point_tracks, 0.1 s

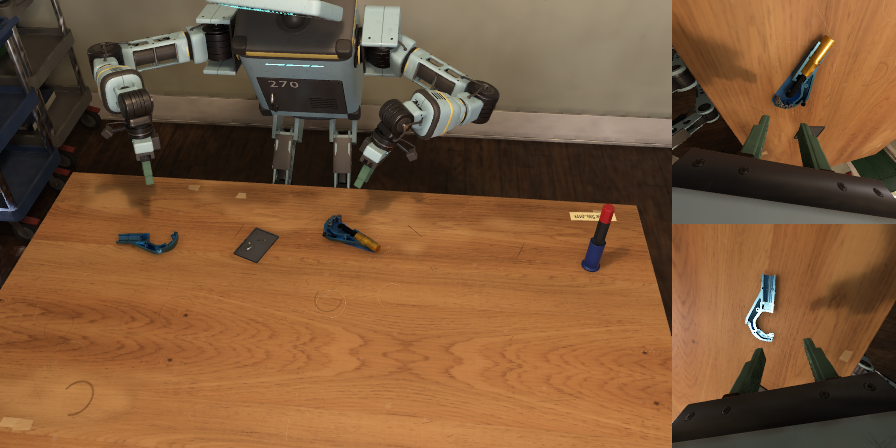R -514 -135 1927, 1 84 55, -33 -51 79, 54. L 72 -120 1920, -40 75 53, -39 39 -84, 40. Base. Camera 2157, -3 -72 -69
0: (139.7, 133.8, 1.861)
1: (148.4, 179.9, 1.897)
2: (145.3, 167.6, 1.956)
10: (380.6, 143.4, 1.857)
11: (357.4, 182.6, 1.895)
12: (365.3, 175.3, 1.945)
base: (0.000, 0.000, 0.000)

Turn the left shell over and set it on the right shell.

0: (130.9, 152.1, 1.862)
1: (139.2, 197.3, 1.904)
2: (139.4, 182.8, 1.962)
10: (383.7, 124.9, 1.831)
11: (366.0, 168.3, 1.866)
12: (377.7, 163.0, 1.913)
